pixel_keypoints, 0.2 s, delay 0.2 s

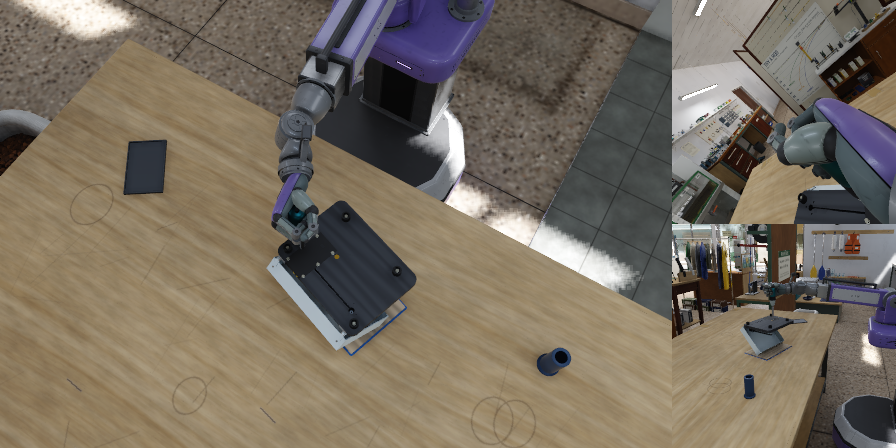R -32 31 1030, 65 72 -24, -76 58 -29, 0, tips 35 64 102, 18 32 74, 6 29 74, -8 26 68, -19 28 69. Base. Camera 1300, -2 -39 -92

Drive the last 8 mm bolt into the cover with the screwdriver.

R437454504485521503476531503t499501500i500499499m500500500r500500497l501500484 B500500500
